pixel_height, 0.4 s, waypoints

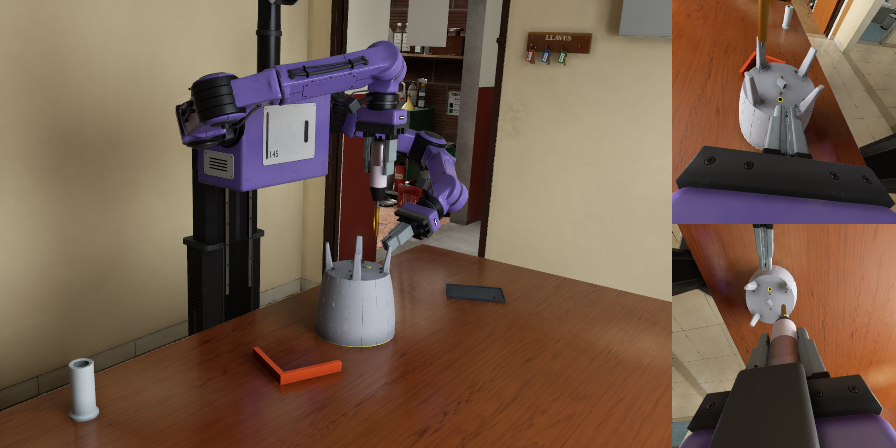R 99 245 1392, 1 100 0, 80 -1 -60, 35. L 139 434 1479, -69 47 -55, -63 -2 78, 2. Base. Camera 619, 1 26 97, 100 -4 0

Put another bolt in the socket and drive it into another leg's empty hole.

R367189331500500500489 L374254167507495489504
